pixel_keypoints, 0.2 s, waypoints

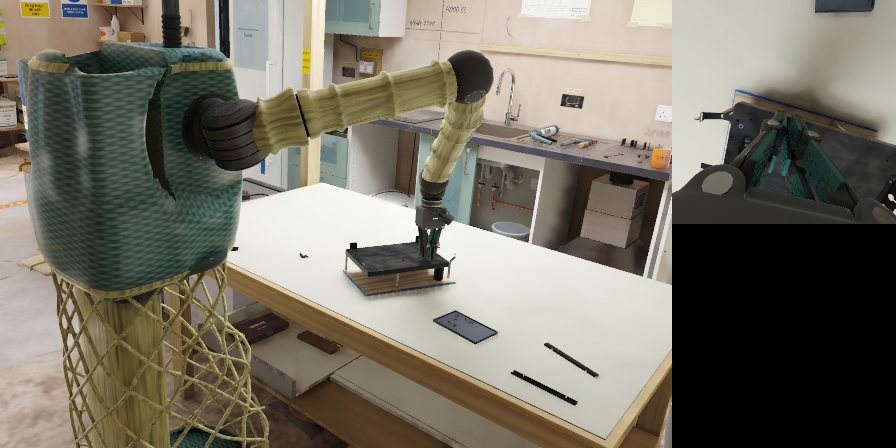R 283 87 1829, -2 95 31, -93 9 -35, 7. Base. Camera 800, 4 -94 -34

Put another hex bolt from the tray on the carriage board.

R592486504594541505585543503 B500500500
